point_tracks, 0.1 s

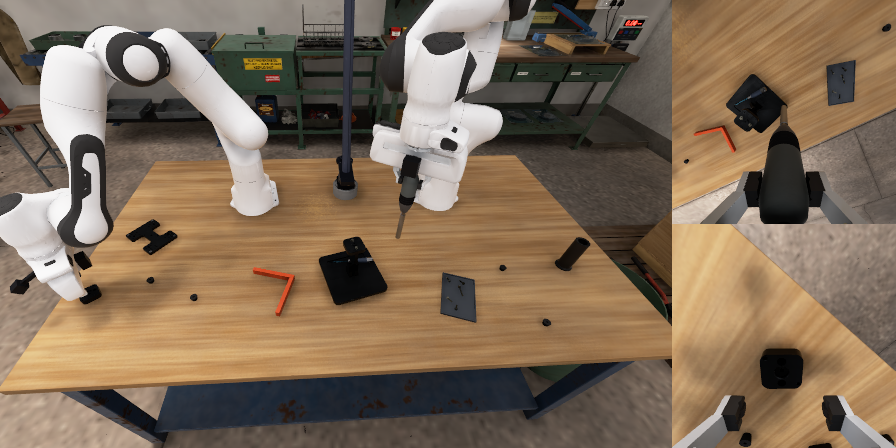R -713 162 838, -2 72 69, -66 -53 53, 65. L 171 -98 691, -2 72 70, 89 33 -31, 36. Camera 770, 1 -72 -69
0: (50.3, 253.1, 0.755)
1: (80.7, 291.5, 0.816)
2: (74.4, 272.2, 0.861)
10: (421.3, 131.4, 0.607)
11: (421.9, 183.6, 0.682)
12: (398.2, 176.7, 0.700)

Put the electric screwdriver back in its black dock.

0: (50.3, 253.1, 0.755)
1: (80.6, 291.5, 0.815)
2: (74.3, 272.2, 0.860)
10: (445.8, 130.0, 0.611)
11: (436.2, 179.9, 0.692)
12: (427.4, 177.4, 0.698)
